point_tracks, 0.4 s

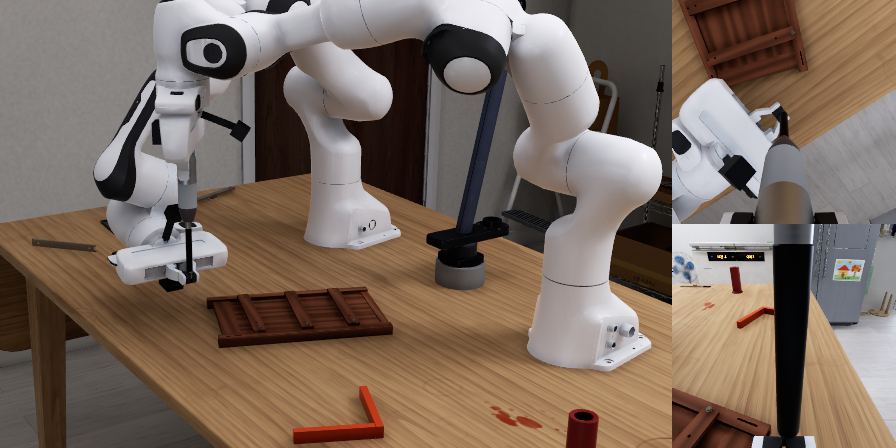R -258 92 1866, 55 42 -72, -83 16 -54, 2. L -251 -93 1796, 0 95 31, -3 31 -95, 32. Camera 774, 2 -95 -31
0: (157.6, 245.8, 1.953)
1: (192.8, 274.7, 1.872)
2: (181.6, 277.0, 1.861)
10: (182.6, 97.3, 1.760)
11: (183.0, 172.0, 1.772)
12: (188.1, 164.0, 1.821)

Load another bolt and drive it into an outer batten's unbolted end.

0: (157.5, 245.3, 1.953)
1: (192.2, 274.3, 1.871)
2: (181.9, 276.4, 1.861)
10: (182.9, 97.5, 1.758)
11: (188.5, 169.3, 1.788)
12: (183.2, 166.6, 1.804)
